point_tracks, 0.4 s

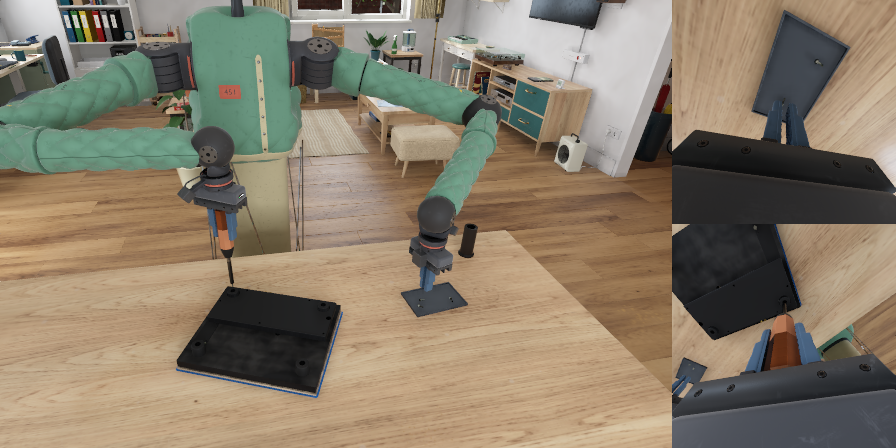R -259 20 1003, -1 86 51, -93 -19 31, 32. L 234 156 1117, 0 86 51, 48 45 -75, 8. Base. Camera 758, 1 -86 -51
0: (217.3, 184.8, 0.943)
1: (233.3, 233.7, 0.996)
2: (214.4, 229.3, 1.011)
10: (430.7, 244.8, 1.056)
11: (428.7, 286.3, 1.107)
12: (421.9, 280.4, 1.128)
base: (0.000, 0.000, 0.000)

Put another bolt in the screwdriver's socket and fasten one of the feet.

0: (217.5, 186.9, 0.945)
1: (227.7, 234.3, 1.003)
2: (220.3, 232.5, 1.009)
10: (430.7, 244.8, 1.056)
11: (428.8, 286.5, 1.106)
12: (421.7, 280.3, 1.128)
